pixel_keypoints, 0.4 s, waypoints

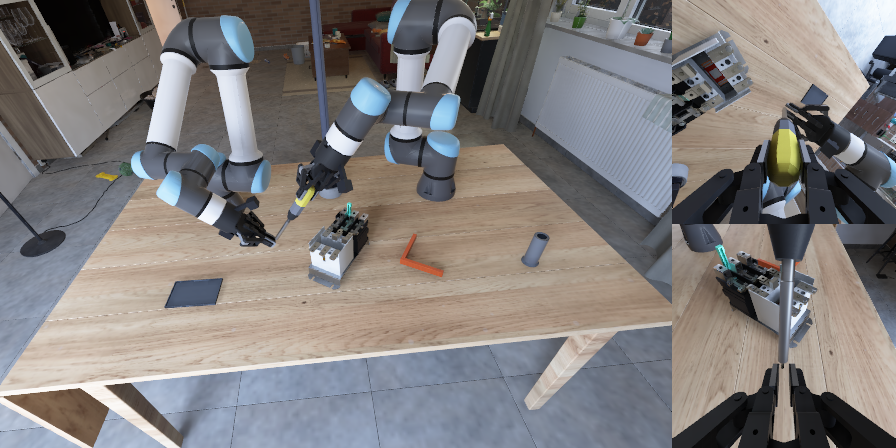R -196 42 910, 74 48 47, 8 63 -77, 11. L -69 -82 808, -52 65 56, -71 4 -70, 30. Camera 760, -6 -76 -65

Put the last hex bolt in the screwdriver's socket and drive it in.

R393490500431515500430526500 L499390490471445504477446478
